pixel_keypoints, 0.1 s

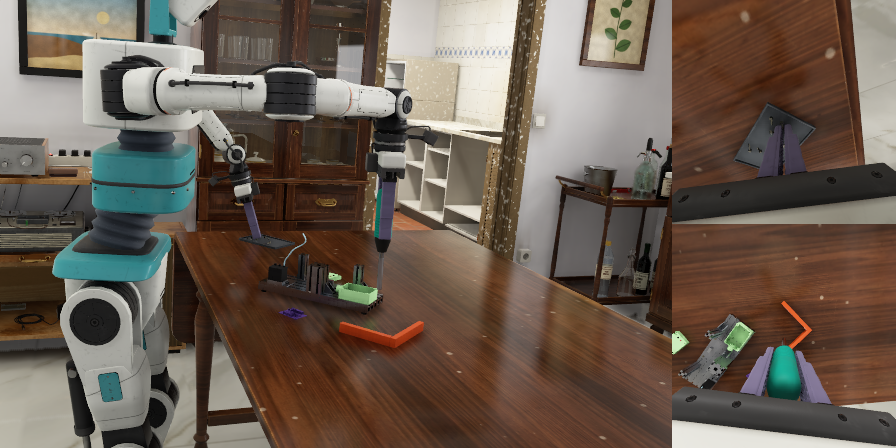R 97 14 1443, -6 98 21, 8 21 -97, 37. L -249 32 2195, 24 94 23, -8 -22 97, 4. Base. Camera 1292, 7 -97 -21

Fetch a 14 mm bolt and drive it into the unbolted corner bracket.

R550422500545506488547509513 L410460500420512502420516498 B500500500
